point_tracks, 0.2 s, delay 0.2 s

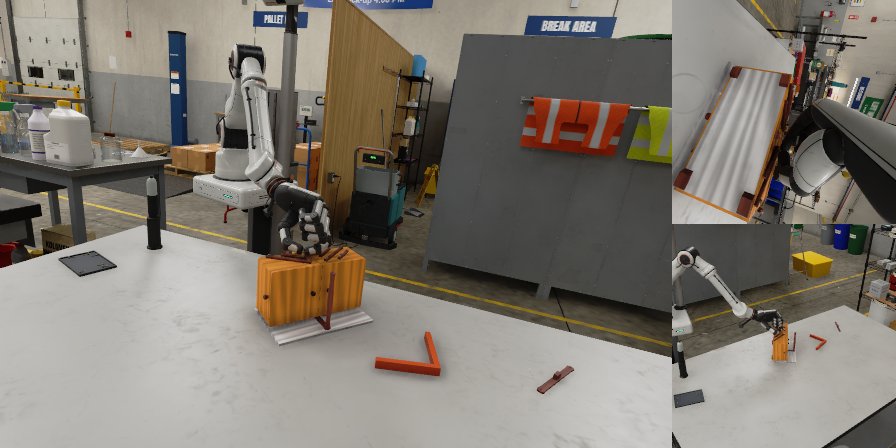R -77 70 903, -4 75 -66, 100 8 4, 0, tips 24 55 154, 26 77 156, 9 62 100, -14 57 90, -30 56 81. Base. Camera 503, 10 -95 -30
0: (306.7, 215.1, 0.982)
1: (298.2, 252.1, 0.902)
2: (306.6, 252.7, 0.903)
3: (0.024, 0.055, 0.154)
4: (0.026, 0.077, 0.156)
5: (0.009, 0.062, 0.100)
6: (-0.014, 0.057, 0.090)
7: (-0.030, 0.056, 0.081)
base: (0.000, 0.000, 0.000)

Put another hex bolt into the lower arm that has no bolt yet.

0: (306.6, 217.8, 0.991)
1: (298.2, 252.1, 0.905)
2: (306.6, 252.8, 0.905)
3: (0.024, 0.056, 0.154)
4: (0.026, 0.076, 0.156)
7: (-0.029, 0.056, 0.081)
